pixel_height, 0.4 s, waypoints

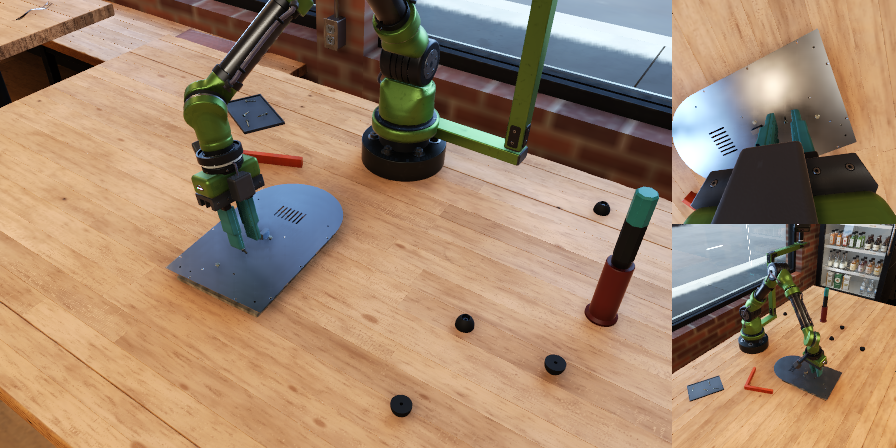R -149 654 771, 18 96 -19, -72 0 -70, 22. Camera 720, 0 63 77, 100 0 0

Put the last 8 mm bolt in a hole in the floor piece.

R245233075521501520490
